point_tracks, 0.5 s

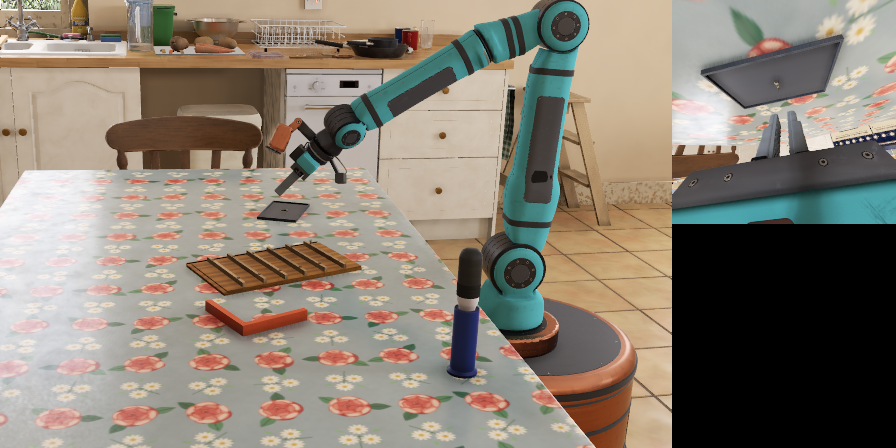R -133 -86 2187, -69 65 33, -18 29 -94, 12. Base. Camera 1395, 3 -95 -30
0: (314.1, 154.9, 2.147)
1: (282.2, 186.2, 2.202)
2: (279.1, 189.5, 2.172)
base: (0.000, 0.000, 0.000)

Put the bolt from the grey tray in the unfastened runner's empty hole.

0: (319.1, 168.7, 2.154)
1: (287.4, 199.5, 2.210)
2: (284.2, 202.9, 2.180)
